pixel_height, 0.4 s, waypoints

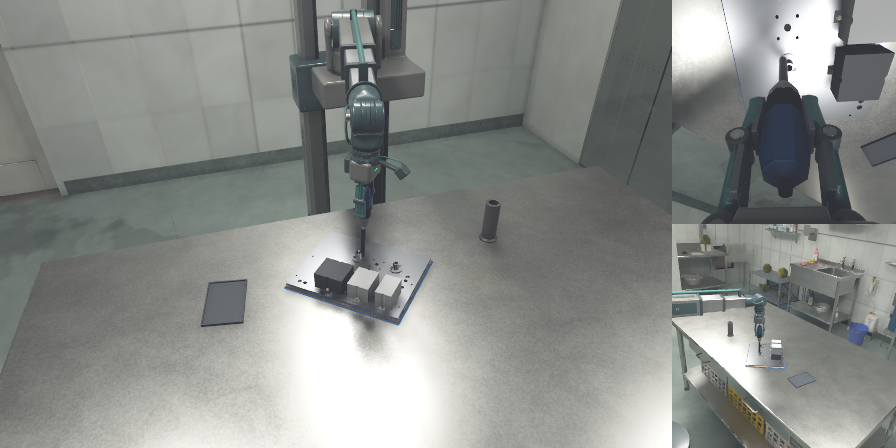R 41 662 1028, -4 100 -2, -45 -3 -89, 30. Base. Camera 831, -2 57 82, 100 4 0

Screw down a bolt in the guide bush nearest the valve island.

R363208164500500500490
